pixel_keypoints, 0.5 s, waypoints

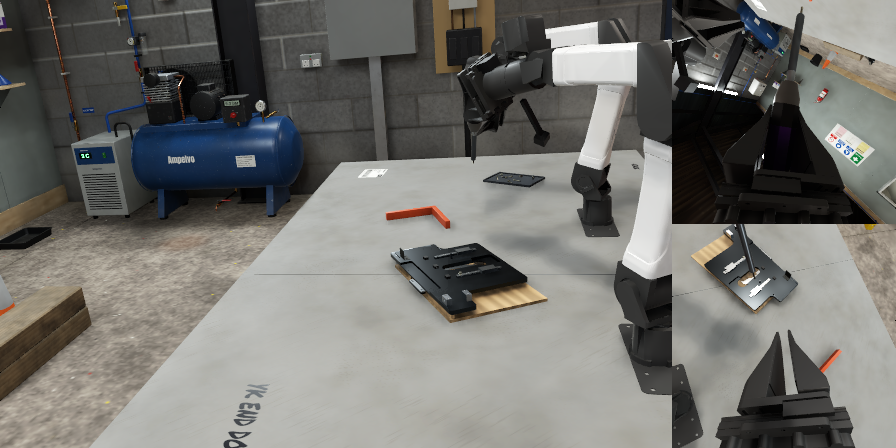R 313 -212 1457, -45 86 -24, -88 -37 31, 11. L 269 -216 1268, -47 1 89, -72 58 -38, 31. Camera 540, -10 -94 -32

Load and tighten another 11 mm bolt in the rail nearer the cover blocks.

R653344468650419464638411451 L688371457642414462657405461
